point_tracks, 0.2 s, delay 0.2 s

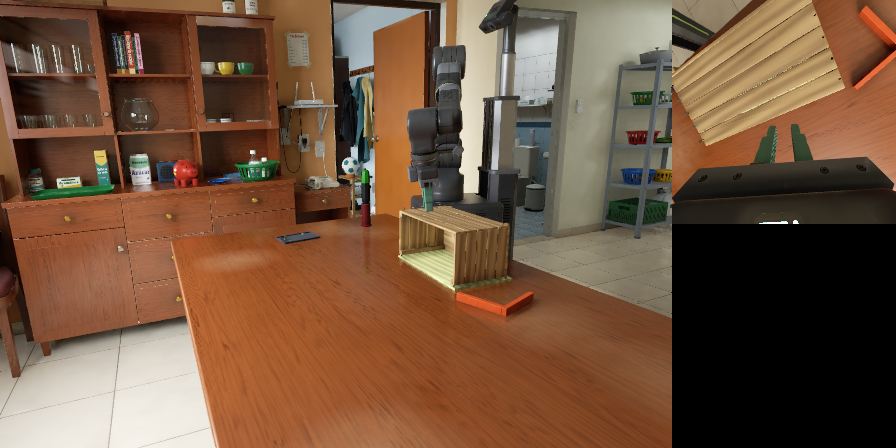R 252 -52 1203, 16 90 41, 0 42 -91, 20. Base. Camera 1210, -3 -97 -23
0: (423.8, 162.0, 1.154)
1: (425.8, 201.1, 1.221)
2: (428.5, 206.7, 1.185)
base: (0.000, 0.000, 0.000)

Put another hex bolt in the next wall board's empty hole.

0: (394.7, 164.8, 1.188)
1: (391.4, 201.9, 1.262)
2: (390.3, 207.9, 1.227)
